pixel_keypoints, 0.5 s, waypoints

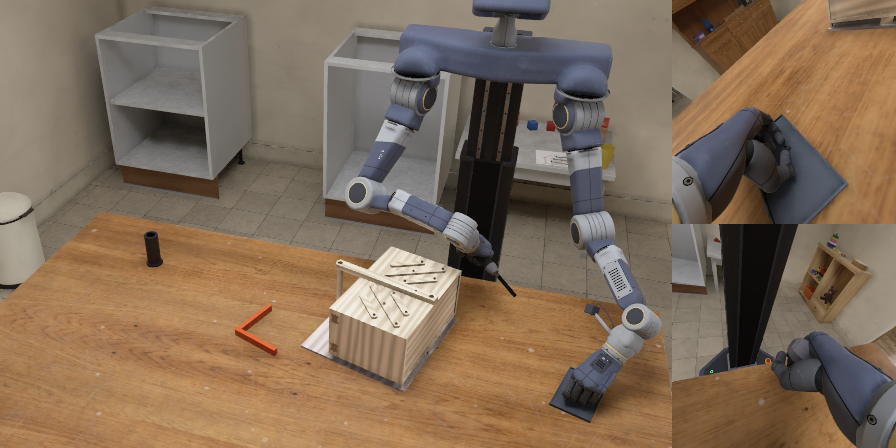R 357 105 1976, -16 67 73, 81 -33 48, 0, tips 35 64 103, 20 39 67, 5 37 67, -9 33 63, -22 31 60. L 557 404 1684, -18 77 61, 76 -28 59, 3, tips 18 -34 106, 18 -61 108, 7 -44 74, -10 -40 66, -21 -39 60. Base. Camera 1230, 2 -85 -53

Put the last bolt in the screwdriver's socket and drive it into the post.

R640512500625557499630553499t499500500i501506492m500507493r499510491l500510486 L753706502736753501731757503t499496501i501509500m500500500r500500500l500500500 B500500500
